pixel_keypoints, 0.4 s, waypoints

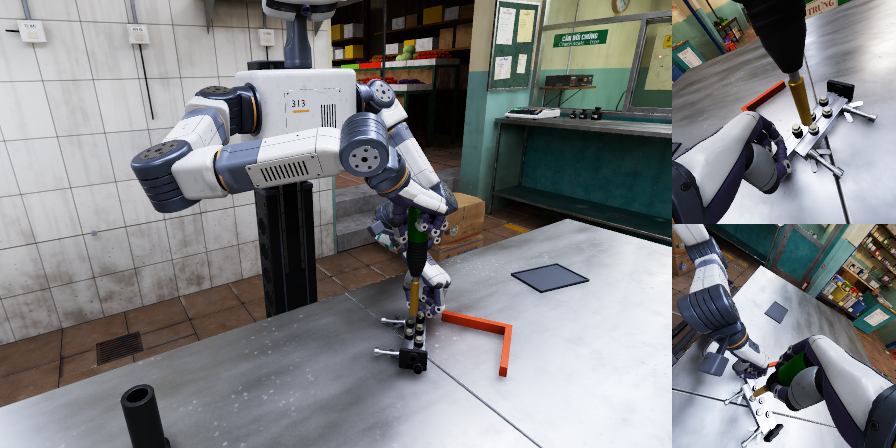R 138 32 705, 3 88 47, 93 -19 30, 22, tips 17 31 123, 25 64 125, 6 70 126, -10 43 56, -22 41 50. L 173 190 815, -14 98 13, -76 -19 62, 0, tips 18 -44 101, 20 -51 104, 7 -45 62, -10 -43 56, -21 -41 51. Camera 474, -2 -94 -35

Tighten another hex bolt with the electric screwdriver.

R594432488582528498595523491t500523492i498492498m500485495r500500500l500500500 L593563507577644512589650508t500498502i500504501m500500501r500500500l500500500
